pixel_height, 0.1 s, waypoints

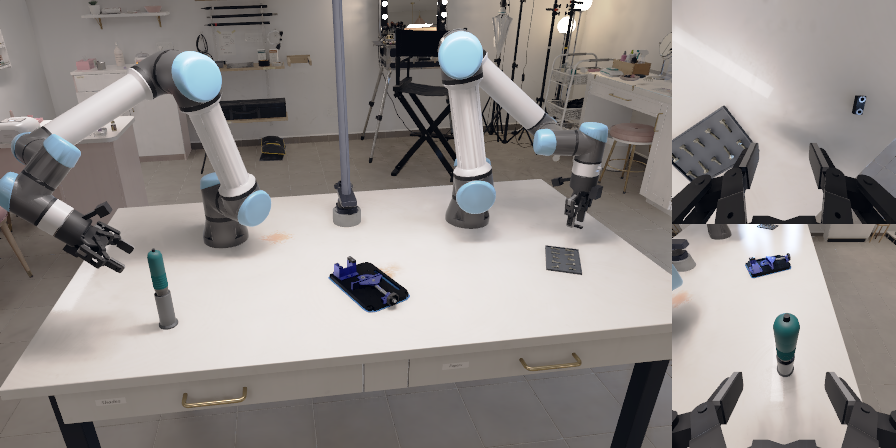R -519 585 1052, 73 68 9, 12 0 -99, 85. L 735 701 1447, -1 100 0, 78 1 63, 56. Camera 785, -1 44 90, 100 3 0

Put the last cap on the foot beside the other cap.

R122256201 L579215082500507499500
